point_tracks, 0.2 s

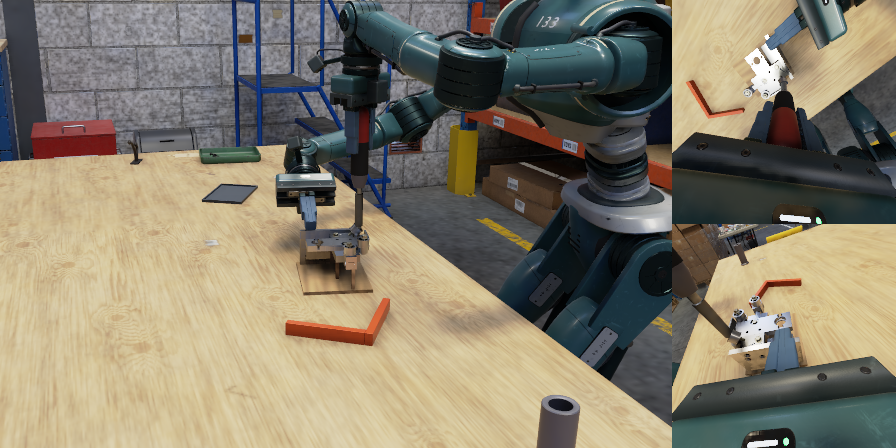R -46 -4 1376, 12 64 -76, -99 3 -14, 0. L 41 -137 1315, -1 95 31, 62 -24 75, 31. Base. Camera 1267, 1 -95 -31
0: (303.3, 181.4, 1.468)
1: (314.9, 220.7, 1.378)
2: (303.9, 221.0, 1.375)
10: (360.2, 73.3, 1.278)
11: (367.3, 141.3, 1.334)
12: (349.6, 145.9, 1.296)
base: (0.000, 0.000, 0.000)

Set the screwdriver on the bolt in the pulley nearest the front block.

0: (303.2, 182.9, 1.469)
1: (314.9, 222.7, 1.379)
2: (303.9, 223.0, 1.377)
10: (358.3, 75.2, 1.278)
11: (360.8, 144.6, 1.322)
12: (353.8, 146.5, 1.307)
